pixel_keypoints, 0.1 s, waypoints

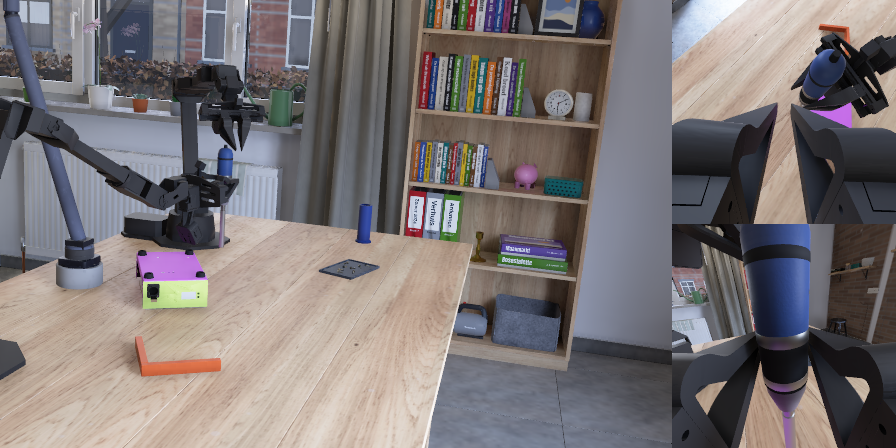R -236 -93 1671, 61 -21 77, 80 19 -57, 34. L -222 -175 1710, 19 89 -40, -92 3 -38, 12. Camera 1298, 7 -97 -22

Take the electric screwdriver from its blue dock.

R351449499385432497400437500 L413341509418411519429410519
